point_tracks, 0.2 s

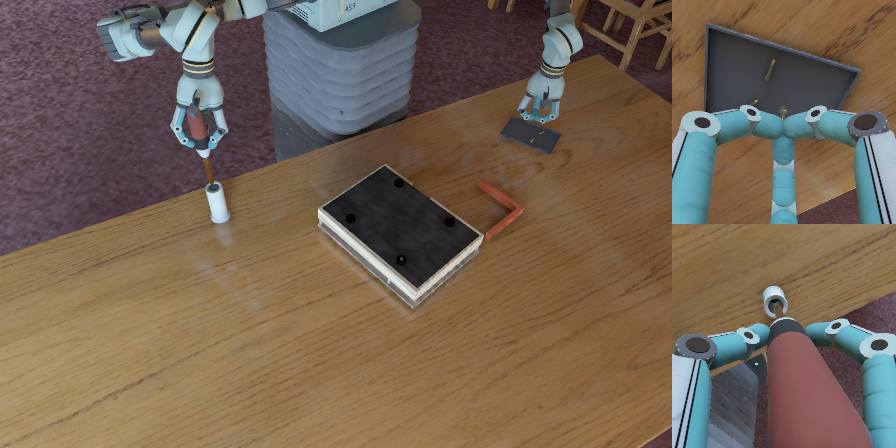R -281 -180 1129, -10 76 64, -89 -36 29, 26, tips 0 -21 146, 22 14 143, -13 9 144. L 546 -292 1473, -1 64 77, -97 17 -16, 0, tips 0 7 133, 7 -4 133, -7 -4 132. Base. Camera 1002, 1 -64 -77
0: (199.1, 85.8, 1.053)
1: (211.4, 141.7, 1.123)
2: (193.9, 135.0, 1.136)
3: (0.000, -0.021, 0.146)
4: (0.022, 0.014, 0.143)
5: (-0.013, 0.009, 0.144)
10: (546.3, 81.0, 1.380)
11: (529.2, 118.0, 1.471)
12: (535.8, 117.0, 1.474)
13: (0.000, 0.007, 0.133)
14: (0.007, -0.004, 0.133)
15: (-0.007, -0.004, 0.132)
base: (0.000, 0.000, 0.000)

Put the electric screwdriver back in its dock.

0: (200.0, 87.7, 1.057)
1: (209.4, 142.2, 1.129)
2: (197.5, 137.6, 1.138)
3: (0.001, 0.004, 0.132)
4: (-0.003, -0.004, 0.126)
5: (0.014, -0.007, 0.123)
10: (546.5, 80.9, 1.380)
11: (529.3, 117.9, 1.471)
12: (535.9, 116.9, 1.474)
13: (0.000, 0.004, 0.130)
14: (0.002, -0.001, 0.130)
15: (-0.003, -0.002, 0.129)
